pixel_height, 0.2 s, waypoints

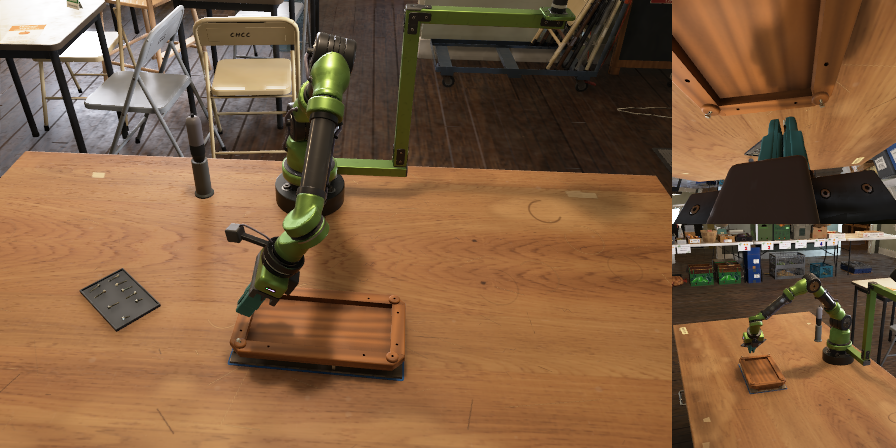R -151 744 717, -50 86 4, -4 3 -100, 6. Camera 830, 1 61 79, 100 -1 0

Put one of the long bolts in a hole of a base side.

R254309084501483510494
